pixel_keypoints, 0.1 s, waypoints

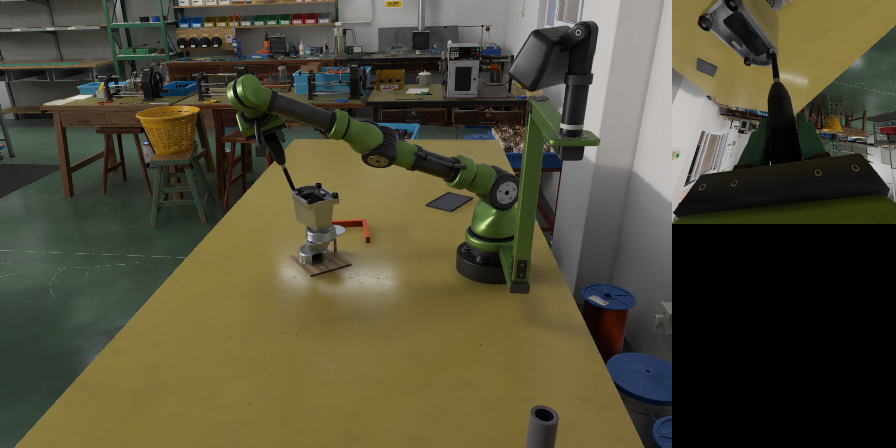R -151 -200 1263, 12 26 96, -94 33 3, 37. Camera 648, -4 -92 -39

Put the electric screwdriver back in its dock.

R423332502440367502432371501
